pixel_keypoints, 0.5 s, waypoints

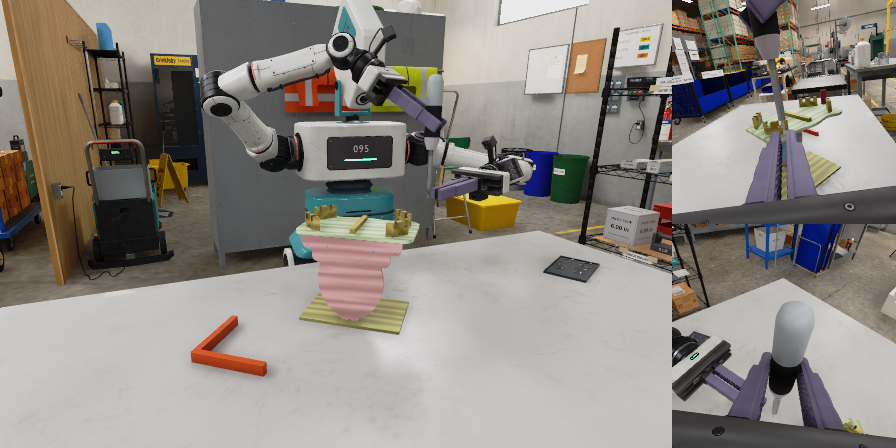R 203 -203 856, 72 65 -22, -48 25 -84, 32. L 226 -67 923, -80 25 -55, -60 -21 77, 7. Base. Camera 409, 0 -96 -27

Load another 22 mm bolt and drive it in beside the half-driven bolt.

R534281409585335391581336421 L622404454583446470596449465 B500500500
